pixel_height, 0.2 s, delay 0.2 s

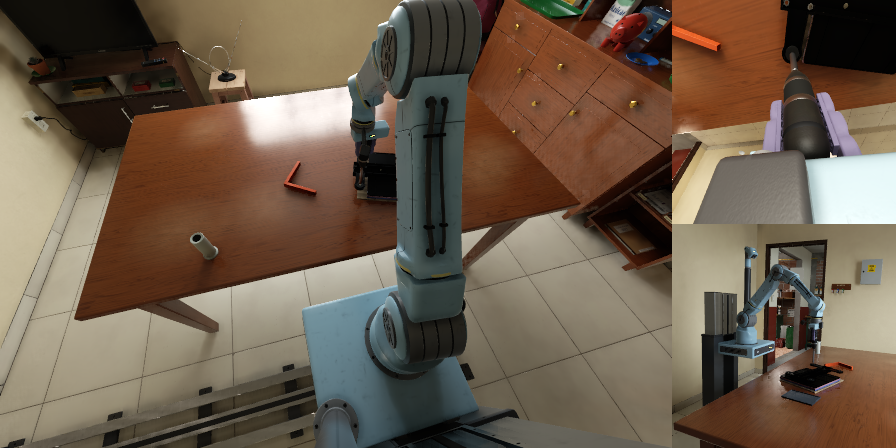R 73 536 611, -1 100 1, 97 0 24, 33. Base. Camera 751, 0 84 54, 100 0 0

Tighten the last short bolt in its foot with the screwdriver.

R358151212500500500467 B500500500
